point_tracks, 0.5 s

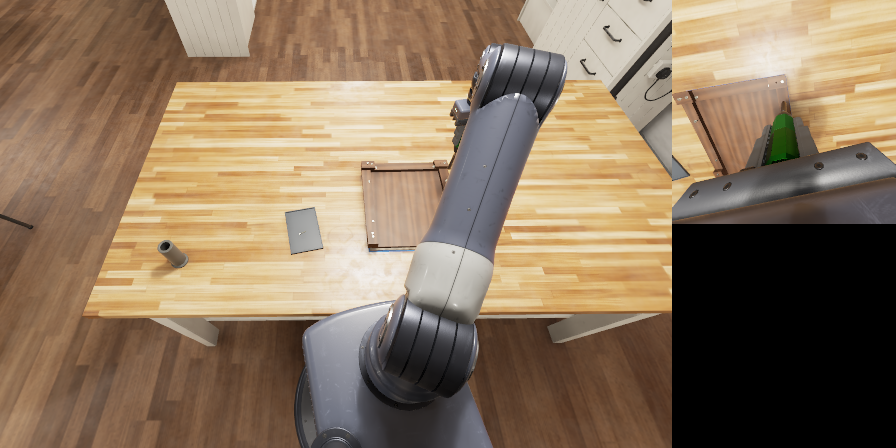R 358 -239 879, 0 52 86, 99 -13 8, 30. Base. Camera 1581, 0 -51 -86
0: (478.5, 102.1, 0.777)
1: (453.4, 139.2, 0.877)
2: (470.2, 137.2, 0.881)
base: (0.000, 0.000, 0.000)

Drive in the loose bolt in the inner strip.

0: (476.6, 114.5, 0.782)
1: (456.8, 149.5, 0.884)
2: (463.6, 148.7, 0.886)
